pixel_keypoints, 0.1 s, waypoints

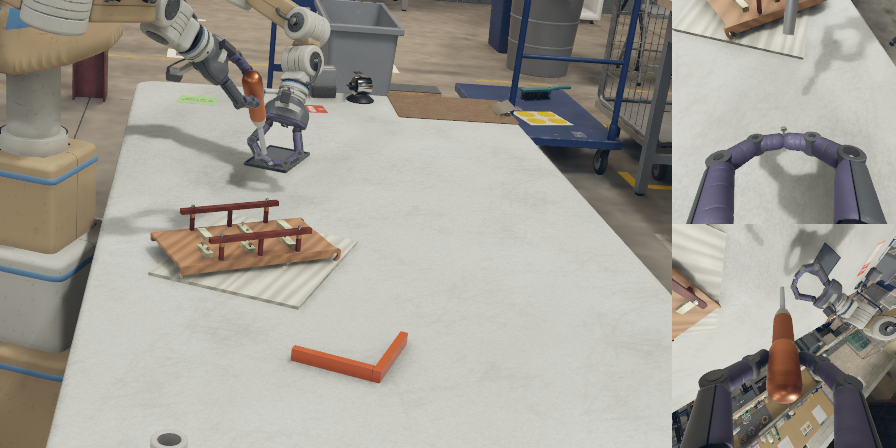R -146 -232 1919, 52 39 76, -12 -85 51, 29, tips 0 -23 145, 0 22 145. L -130 -111 2167, -26 92 -28, -96 -26 3, 0, tips 0 6 129, 0 -6 129. Base. Camera 739, 9 -93 -36

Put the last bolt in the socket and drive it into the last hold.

R375262512417322514415298510t500523491i500468485 L450343498428416490438420490t500499500i500504498 B500501500
